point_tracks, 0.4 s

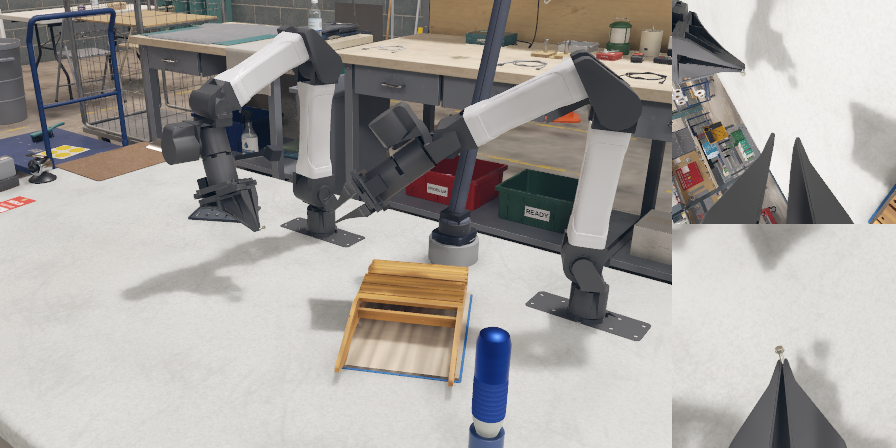R -148 2 1307, 26 97 1, -44 12 -89, 1. L 1 -16 1260, -81 56 19, 57 82 -1, 16. Camera 618, -2 -92 -38
0: (237.9, 161.2, 1.307)
1: (257.8, 223.4, 1.317)
2: (251.6, 224.9, 1.298)
10: (390.8, 175.5, 1.237)
11: (341.2, 222.5, 1.260)
12: (329.6, 205.7, 1.261)

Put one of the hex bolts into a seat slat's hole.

0: (267.7, 159.8, 1.269)
1: (296.2, 220.6, 1.279)
2: (293.2, 221.7, 1.260)
10: (390.7, 175.4, 1.237)
11: (341.2, 222.5, 1.260)
12: (329.6, 205.7, 1.261)
